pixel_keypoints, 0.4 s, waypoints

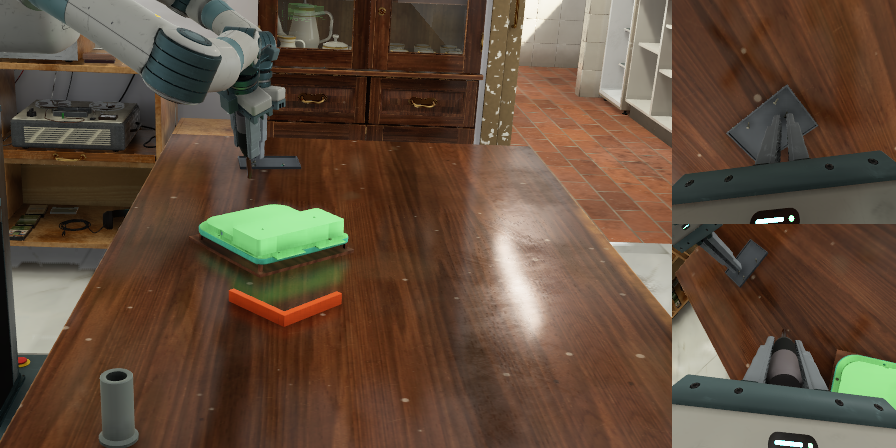R -185 -162 1994, -2 66 75, 65 58 -49, 35. L -195 -173 2350, -4 95 32, -93 -15 33, 10. Base. Camera 654, 4 -94 -33

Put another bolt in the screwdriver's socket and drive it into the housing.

R407315500404372499416390501 L419320498412393493424391503 B500500500
